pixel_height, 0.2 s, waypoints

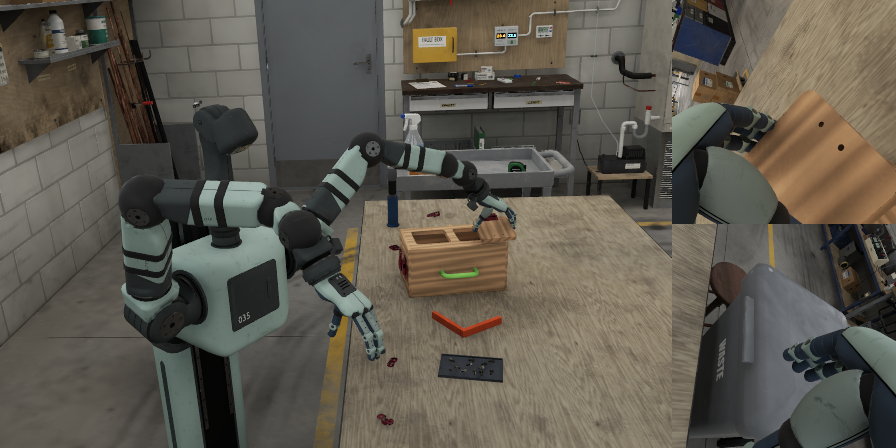R 4 563 974, 0 100 0, 77 0 -64, 81, tips 13 -10 103, 18 89 104, 3 89 105, -11 90 102. L 414 689 1785, -2 98 20, -99 0 -11, 81, tips 13 14 101, 18 -93 102, 3 -94 102, -10 -94 100. Base. Camera 892, -2 34 94, 100 5 0

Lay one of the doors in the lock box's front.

R354339330500500500500t500500500 L483223200496495499500t499487503i500513504m499502500r500504501 B500500500
